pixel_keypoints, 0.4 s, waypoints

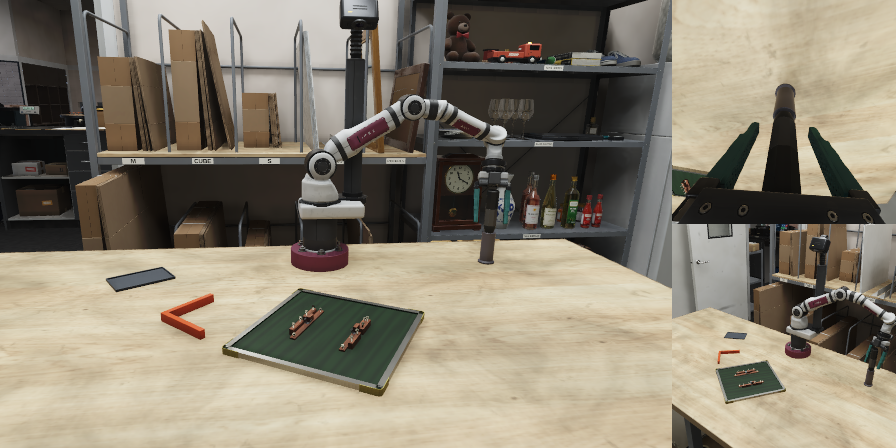R 456 -14 1334, -7 100 -5, 98 6 -18, 72. Camera 1212, 2 -97 -25

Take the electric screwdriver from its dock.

R655431500643491497661492503
